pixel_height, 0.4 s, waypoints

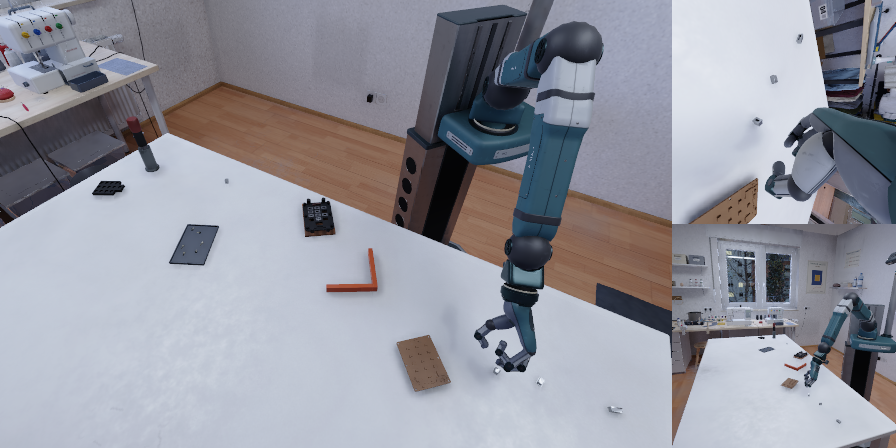R 325 707 322, -61 76 -22, 61 28 -74, 15, tips 17 26 106, 17 68 108, 6 43 74. Base. Camera 780, 1 71 70, 100 -2 0

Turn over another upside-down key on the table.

R540374060476502483501t500500499i500500500m500500500 B500500500
